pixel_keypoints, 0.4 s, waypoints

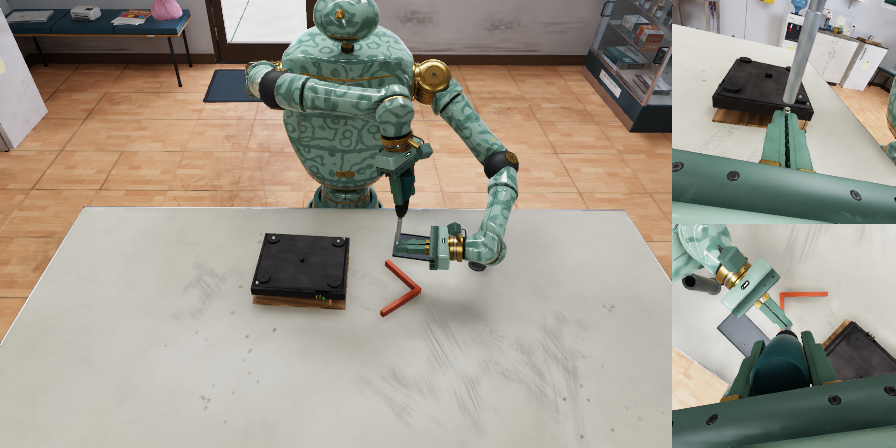R 156 -68 1095, 19 82 54, -66 51 -55, 37. L 164 58 1213, -97 -1 24, 19 -67 72, 2. Base. Camera 991, 0 -74 -68

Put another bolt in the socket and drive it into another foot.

R560385504572449501560463506 L612534500564530498563535502 B500500500
